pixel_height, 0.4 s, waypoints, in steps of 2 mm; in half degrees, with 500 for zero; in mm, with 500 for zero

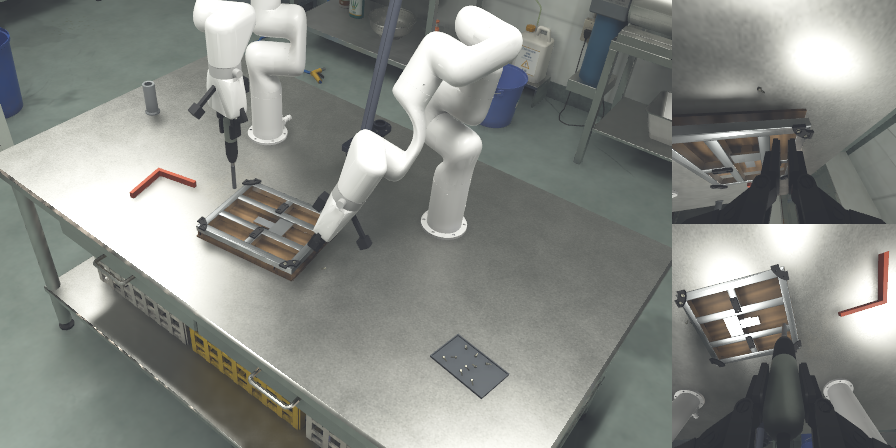R -230 943 1437, 0 100 0, -72 0 69, 31. L -4 1119 1220, -42 91 5, -43 -15 -89, 8. Camera 1989, 2 66 75, 100 -3 0

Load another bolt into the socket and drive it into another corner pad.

R229125523500500500469 L312244424514443495501
